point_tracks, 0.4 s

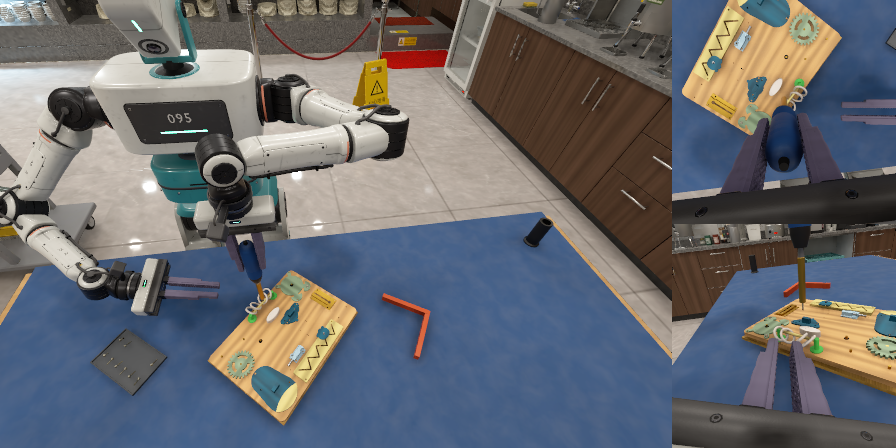R -310 169 766, 96 11 24, 2 88 -48, 15. L -177 82 632, -3 68 74, -99 10 -13, 33. Base. Camera 768, 2 -68 -73
0: (160.9, 286.3, 0.737)
1: (214.2, 282.6, 0.774)
2: (211.7, 296.1, 0.758)
10: (238.7, 223.4, 0.544)
11: (237.8, 263.4, 0.629)
12: (263.4, 260.4, 0.636)
base: (0.000, 0.000, 0.000)

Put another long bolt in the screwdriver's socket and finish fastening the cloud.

0: (138.7, 290.5, 0.702)
1: (195.2, 292.7, 0.758)
2: (191.6, 304.3, 0.756)
10: (266.7, 248.8, 0.559)
11: (264.8, 284.5, 0.645)
12: (284.8, 281.8, 0.650)
